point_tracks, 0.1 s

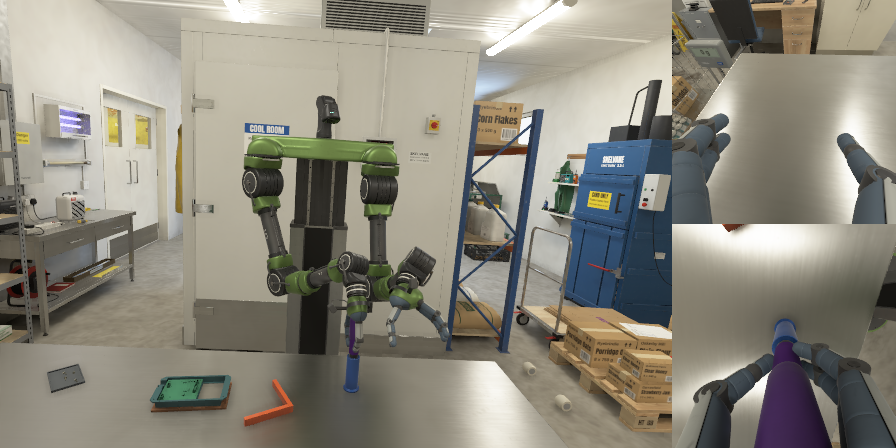R 54 357 1075, -6 98 17, -21 -18 96, 19, tips 0 -17 144, 12 18 146, -12 20 146. L 208 285 910, 15 73 -66, -99 10 -11, 118, tips 0 68 145, 12 -67 146, -12 -67 147. Base. Camera 1433, 6 -98 -17
0: (355.9, 305.2, 1.055)
1: (354.8, 346.8, 1.056)
2: (351.4, 340.3, 1.094)
3: (0.000, -0.017, 0.144)
4: (0.012, 0.018, 0.146)
5: (-0.012, 0.020, 0.146)
10: (404.6, 295.0, 0.990)
11: (391.1, 340.2, 0.902)
12: (444.1, 332.8, 0.918)
13: (0.000, 0.068, 0.145)
14: (0.012, -0.067, 0.146)
15: (-0.012, -0.067, 0.147)
base: (0.000, 0.000, 0.000)

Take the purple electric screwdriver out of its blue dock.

0: (356.1, 304.1, 1.054)
1: (354.3, 344.5, 1.063)
2: (352.2, 340.5, 1.086)
3: (0.000, 0.010, 0.129)
4: (0.012, -0.007, 0.136)
5: (-0.012, -0.004, 0.136)
10: (404.6, 295.0, 0.990)
11: (391.2, 340.2, 0.902)
12: (444.1, 332.8, 0.918)
14: (0.012, -0.066, 0.146)
15: (-0.012, -0.066, 0.146)
